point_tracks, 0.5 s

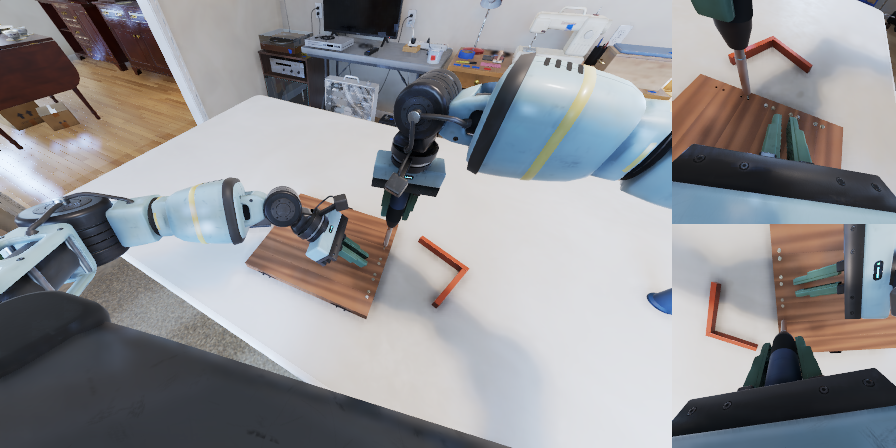R 121 -26 459, 0 64 77, -97 -19 15, 32. L 57 77 505, 76 54 35, -24 74 -62, 9. Base. Head 14 50. Camera 1253, 0 -64 -77
0: (409.3, 160.3, 0.366)
1: (407.1, 212.7, 0.455)
2: (381.5, 208.1, 0.463)
10: (318.3, 229.0, 0.463)
11: (359.2, 262.9, 0.496)
12: (361.5, 252.0, 0.514)
base: (0.000, 0.000, 0.000)
head: (0.247, 0.874)

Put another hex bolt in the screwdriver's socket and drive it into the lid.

0: (407.6, 162.8, 0.369)
1: (397.9, 213.0, 0.460)
2: (388.1, 211.2, 0.463)
10: (318.3, 229.1, 0.463)
11: (359.2, 263.1, 0.495)
12: (361.5, 252.0, 0.514)
head: (0.249, 0.874)
